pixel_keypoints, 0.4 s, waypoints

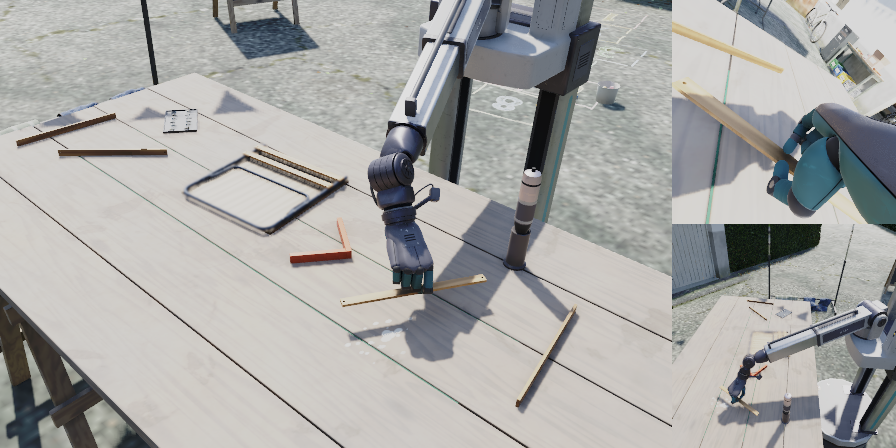R 152 128 1253, 2 85 53, 28 51 -82, 0, tips 18 35 104, 19 61 104, 7 33 72, -8 29 65, -17 31 58. Base. Camera 853, 1 -83 -56

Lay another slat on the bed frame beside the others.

R530459568528527571531539569t499505498i501495497m500500500r500499499l501500501 B500500500
